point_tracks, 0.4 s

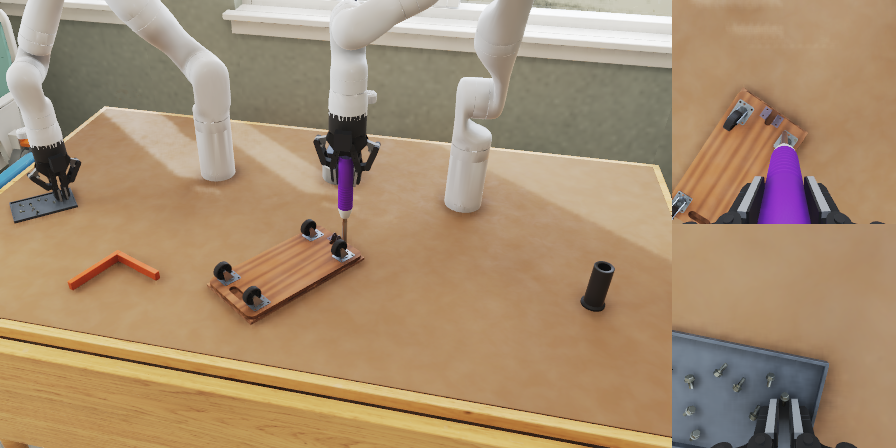R -694 -83 1573, -1 82 58, 75 -38 54, 8. L 21 -103 1289, -2 82 58, 98 14 -17, 37. Camera 868, 0 -82 -57
0: (47.7, 148.0, 1.503)
1: (54.5, 192.1, 1.565)
2: (65.6, 188.2, 1.580)
10: (346.6, 120.5, 1.219)
11: (358.6, 175.0, 1.284)
12: (331.8, 171.6, 1.293)

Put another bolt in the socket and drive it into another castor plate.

0: (48.0, 148.8, 1.504)
1: (54.7, 192.9, 1.565)
2: (66.1, 188.9, 1.581)
10: (346.3, 120.8, 1.219)
11: (355.9, 175.1, 1.284)
12: (333.8, 172.3, 1.292)
